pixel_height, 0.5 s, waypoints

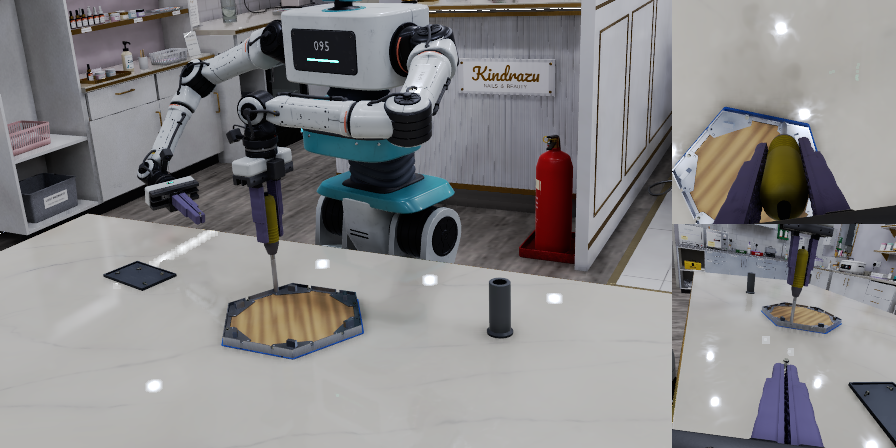R -380 640 1911, 57 23 -79, -81 0 -58, 2. L -176 580 1598, 0 100 -1, 60 1 80, 34. Base. Camera 721, -2 34 94, 100 7 0

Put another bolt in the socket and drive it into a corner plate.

R198216081500500500498 L269232141501500500490 B500500500
